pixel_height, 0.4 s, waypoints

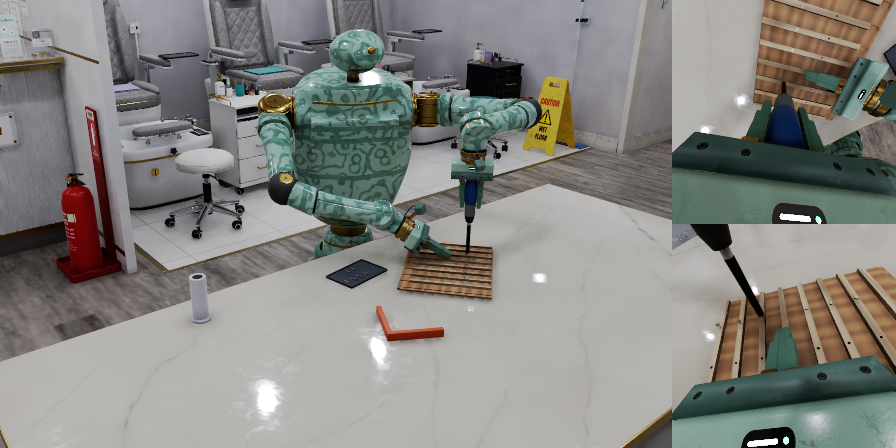R 308 784 1708, 86 48 -20, -22 -1 -98, 0. L 369 640 1728, 1 100 -2, -97 1 22, 34. Base. Camera 816, 0 38 93, 100 0 0

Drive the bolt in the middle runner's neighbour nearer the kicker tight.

R445256021501501503500 L469205168502500502466 B500500500
